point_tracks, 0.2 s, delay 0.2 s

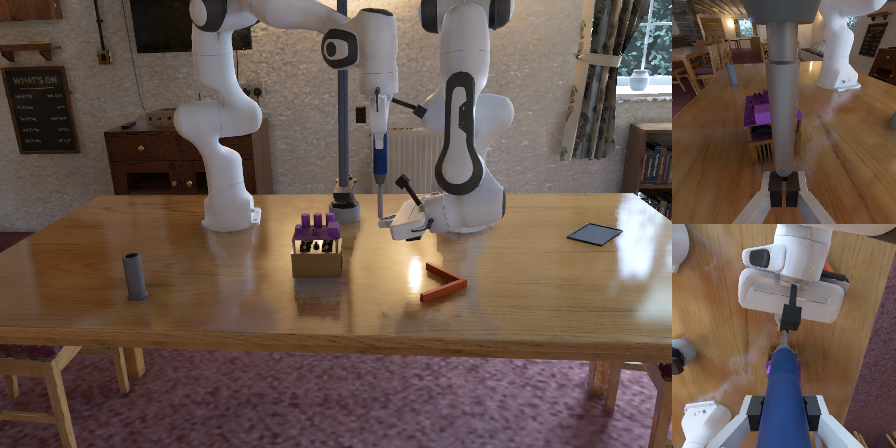R 101 -192 1291, 5 94 34, -10 35 -93, 32. L 118 -4 1356, -93 15 34, 28 -33 90, 3. Camera 585, -4 -94 -34
0: (377.5, 86.9, 1.250)
1: (379.0, 137.7, 1.315)
2: (378.4, 142.3, 1.266)
10: (432.2, 213.6, 1.315)
11: (384.5, 219.8, 1.367)
12: (382.6, 222.9, 1.346)

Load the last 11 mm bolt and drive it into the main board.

0: (377.4, 87.0, 1.250)
1: (378.8, 139.1, 1.300)
2: (378.5, 140.9, 1.281)
10: (432.2, 212.9, 1.314)
11: (384.3, 219.2, 1.365)
12: (382.6, 221.9, 1.346)
